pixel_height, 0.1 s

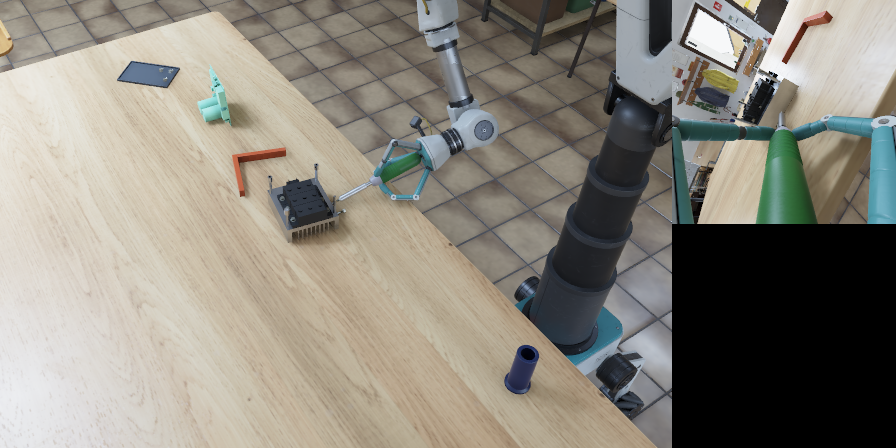R 87 1106 1194, -88 30 -35, 29 95 10, 21, tips 0 -17 165, 14 9 165, -15 9 165. Base. Camera 1141, 1 72 69, 100 -1 0

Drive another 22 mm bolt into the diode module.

R377179042502501497485t500516491i481487487m521488484 B500500500
